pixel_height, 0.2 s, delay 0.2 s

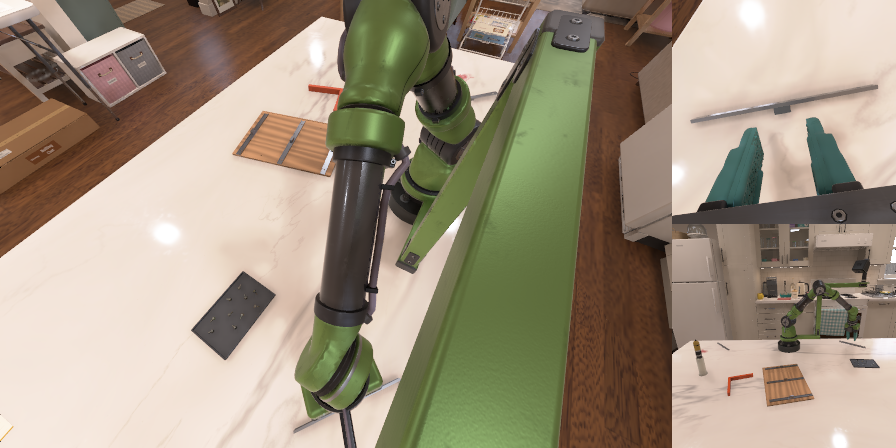R 14 465 -40, 7 98 -20, -93 0 -36, 40. Camera 530, 0 87 50, 100 0 0

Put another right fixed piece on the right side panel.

R342383034500499500500
